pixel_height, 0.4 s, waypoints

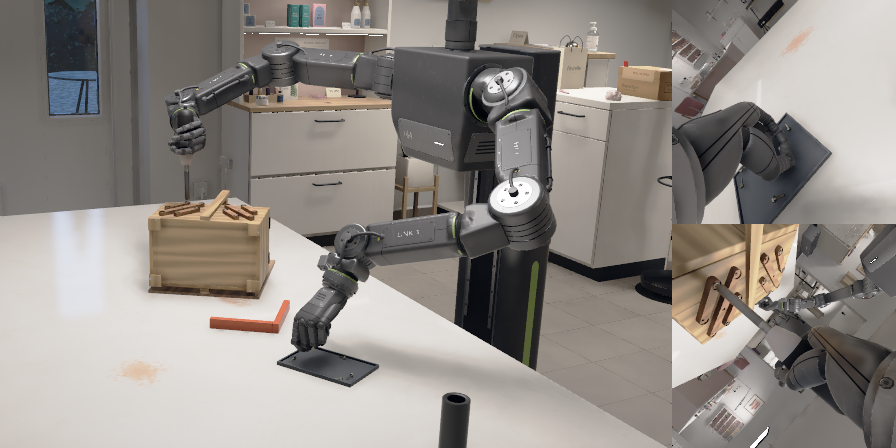R -324 330 1795, -40 17 -90, 91 16 -38, 0, tips 13 38 102, 17 47 104, 5 28 97, -11 39 103, -24 40 91. L -20 608 1403, 0 100 0, 71 0 70, 0, tips 15 -34 90, 16 -45 91, 5 -37 53, -8 -36 47, -18 -35 43. Base. Camera 622, 1 26 97, 100 -4 0

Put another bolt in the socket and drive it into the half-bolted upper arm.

R174147292500500500500t497512495i500491497m500498499l500499500 L315348018t501496498i501505498m500500500r500501500l500500500 B500500500
